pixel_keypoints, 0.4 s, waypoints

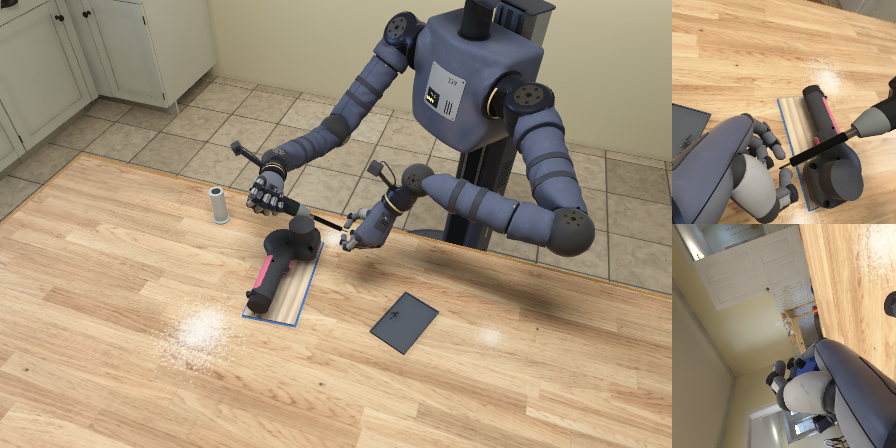R -143 -65 1080, 33 -1 -94, -43 89 -16, 0, tips 37 65 102, 20 37 70, 5 36 70, -9 32 68, -22 31 67. L 17 19 1217, -62 13 77, 26 -90 36, 4, tips 18 -33 106, 18 -61 108, 6 -43 74, -10 -40 66, -21 -39 60. Base. Camera 1016, 0 -71 -70

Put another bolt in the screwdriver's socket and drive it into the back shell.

R417454496430442495426455495t497510494i501506485m501508483r500509478l500507479 L545502497511507496509517498t500500500i500500500m500499500r500500500l500500500 B500500500
